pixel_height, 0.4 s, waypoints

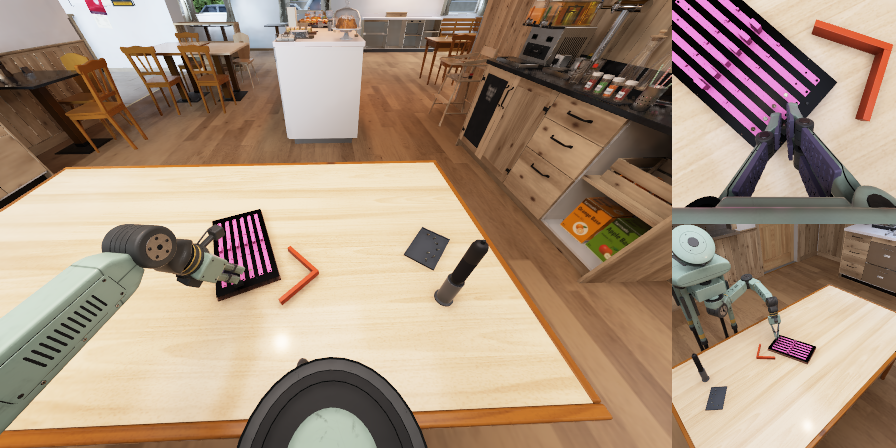R -264 499 319, 18 91 38, 90 0 -43, 6. Base. Head -2 45. Camera 567, 0 71 71, 100 0 0

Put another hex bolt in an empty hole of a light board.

R249263060470438506498
